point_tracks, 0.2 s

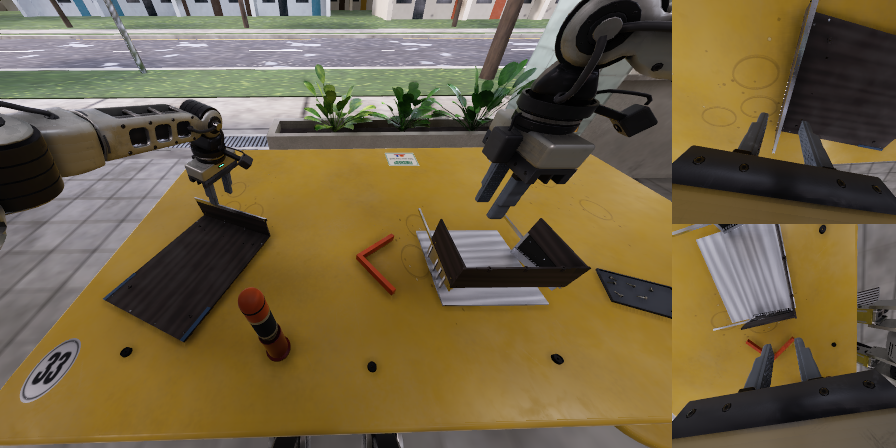R 243 -33 352, 0 71 71, 0 71 -71, 30. L -314 -81 613, -19 63 75, -38 66 -65, 44. Base. Head 0 45. Camera 498, 0 -71 -71
0: (539.5, 123.8, 0.267)
1: (482.4, 192.1, 0.370)
2: (498.2, 212.5, 0.334)
10: (210.2, 155.9, 0.523)
11: (211.6, 200.5, 0.592)
12: (228.2, 187.1, 0.633)
base: (0.000, 0.000, 0.000)
head: (0.000, 0.787)

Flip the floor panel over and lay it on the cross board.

0: (539.6, 123.9, 0.267)
1: (482.4, 192.1, 0.370)
2: (498.1, 212.5, 0.334)
10: (212.3, 161.6, 0.533)
11: (213.4, 204.8, 0.602)
12: (229.7, 191.4, 0.644)
head: (0.003, 0.787)
